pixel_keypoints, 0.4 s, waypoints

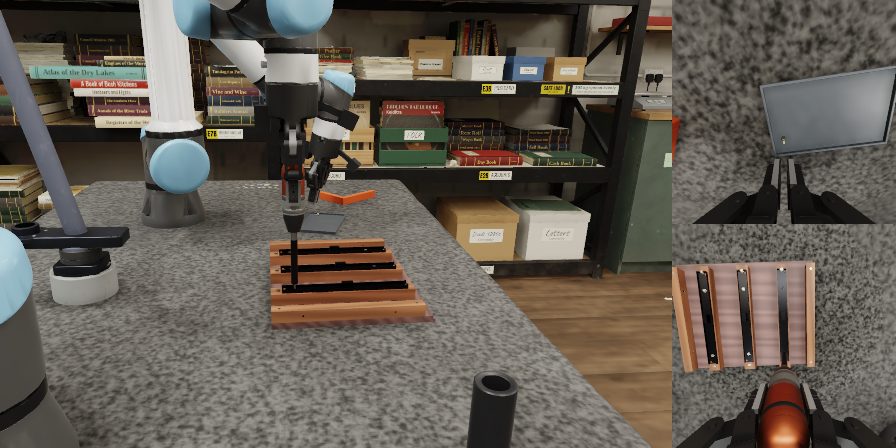R -64 -56 786, -1 96 29, 9 29 -95, 34. L -54 -77 1313, -22 91 35, -32 27 -91, 6. Camera 379, 1 -95 -30

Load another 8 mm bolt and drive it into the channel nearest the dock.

R455325502456445482457450523 L488384500475455497480450503
